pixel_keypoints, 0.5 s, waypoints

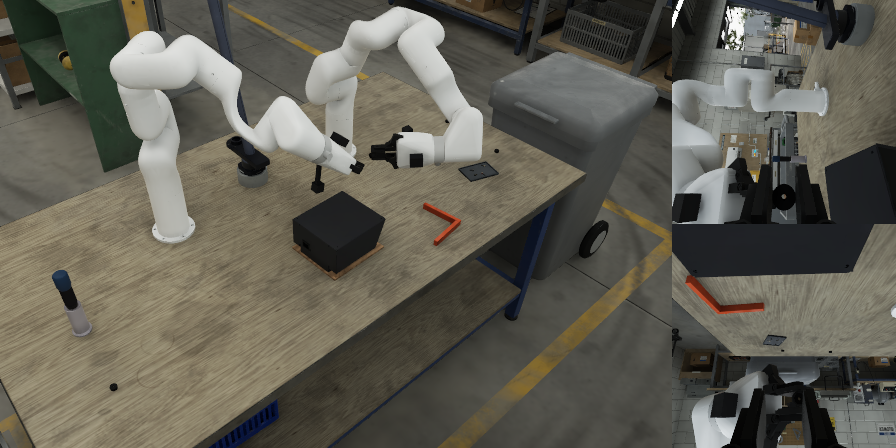R 44 -162 1592, 57 17 81, -66 -50 57, 26. L 125 -204 1669, -100 4 9, 9 70 71, 16. Camera 1172, 1 -76 -65

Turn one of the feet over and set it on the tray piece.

R490392500 L579394484536401475536389479
